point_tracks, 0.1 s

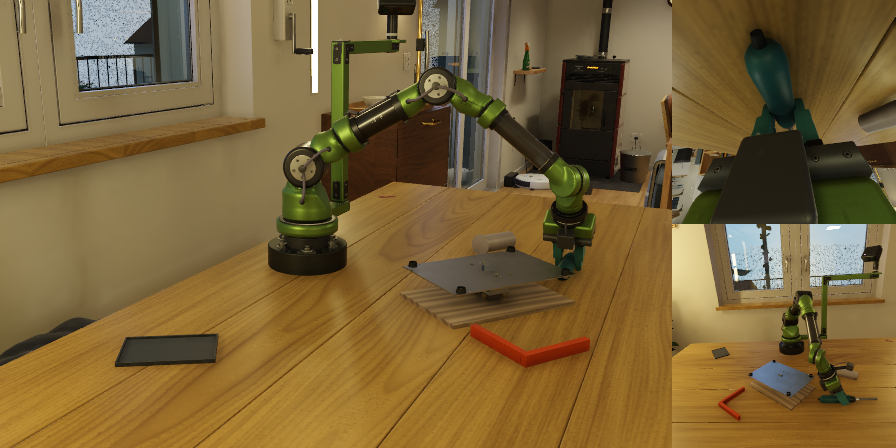R 492 78 1524, 21 73 65, -90 -12 43, 30. Camera 1244, 1 -97 -26
0: (568.2, 218.0, 1.447)
1: (580.5, 261.8, 1.514)
2: (555.8, 258.3, 1.535)

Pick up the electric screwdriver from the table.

0: (568.7, 210.3, 1.444)
1: (573.6, 253.5, 1.517)
2: (563.5, 252.1, 1.526)
